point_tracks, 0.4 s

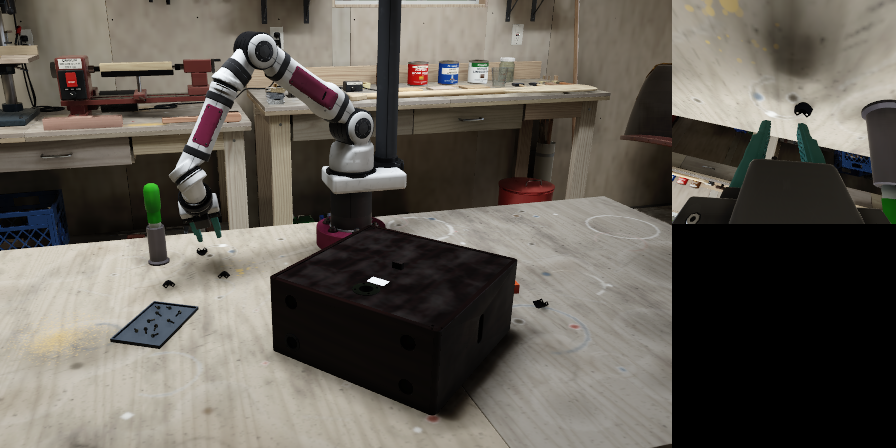R -294 24 1394, -1 49 87, -97 22 -14, 32. Camera 553, 0 -94 -34
0: (198.4, 206.8, 1.290)
1: (219.0, 231.1, 1.398)
2: (196.8, 236.0, 1.391)

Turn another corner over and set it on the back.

0: (197.1, 187.5, 1.348)
1: (224.3, 229.2, 1.410)
2: (202.9, 236.1, 1.403)
